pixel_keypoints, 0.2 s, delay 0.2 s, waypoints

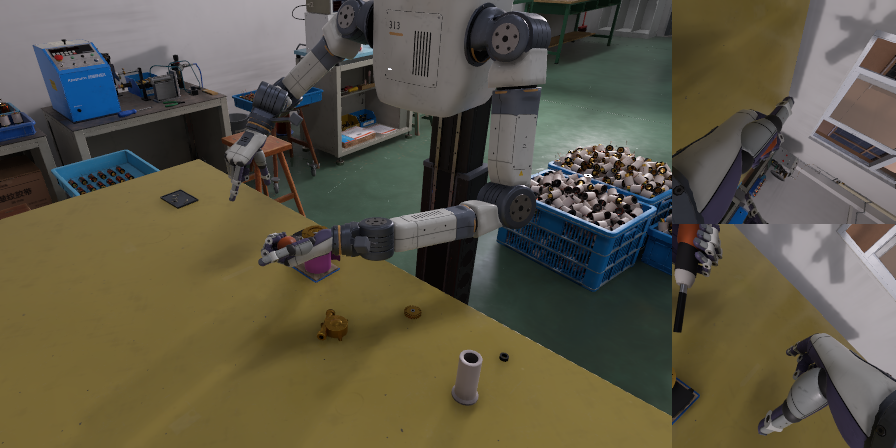R -212 -87 1150, 0 88 48, -62 38 -69, 70, tips 15 -12 123, 15 103 125, 6 44 74, -10 40 66, -21 39 59. L -140 5 910, -82 -57 -3, 57 -82 -7, 0, tips 65 -95 80, 22 -51 83, 5 -48 82, -12 -44 79, -30 -50 79. Base. Camera 712, -2 -86 -50

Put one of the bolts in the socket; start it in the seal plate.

R409376499428436502399456497t500500500i500502500m500500501l500500500 L478554499430495500425508500t499500501i500500497m500500497r500501496l500499500 B499372500
